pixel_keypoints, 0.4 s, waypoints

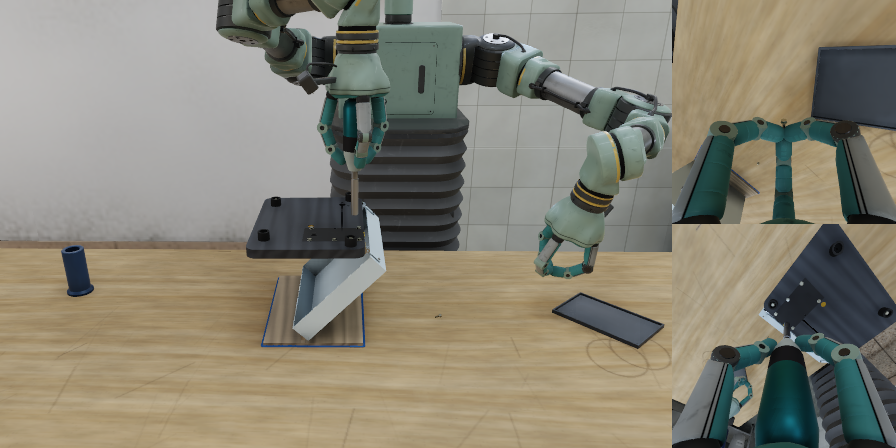R 32 -101 846, 1 94 35, -17 -34 92, 23, tips 0 -17 146, 21 11 146, -15 10 146. L 371 85 992, -21 80 57, 90 38 -20, 0, tips 0 8 132, 7 -4 131, -6 -4 131. Base. Camera 515, -1 -93 -37

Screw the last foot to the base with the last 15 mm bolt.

R547273535549396543543390526t502526484i467482477m530482475 L734490495698561510688556503t500499499i498502497m502501498 B500500500
